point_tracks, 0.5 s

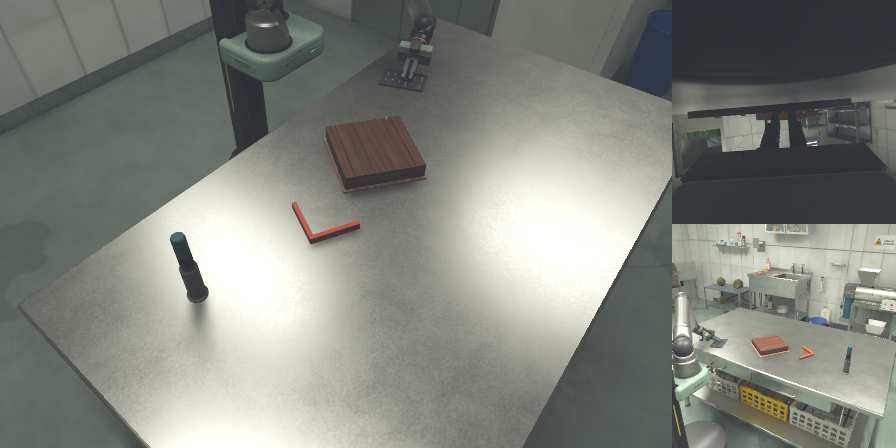R 237 -488 1648, -31 91 -28, 94 26 -22, 11. Base. Camera 933, 0 -66 -75
0: (416.1, 46.4, 1.682)
1: (401.8, 74.8, 1.652)
2: (411.0, 76.6, 1.645)
base: (0.000, 0.000, 0.000)

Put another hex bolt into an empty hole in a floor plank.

0: (415.7, 48.8, 1.685)
1: (402.2, 77.2, 1.654)
2: (410.0, 78.7, 1.648)
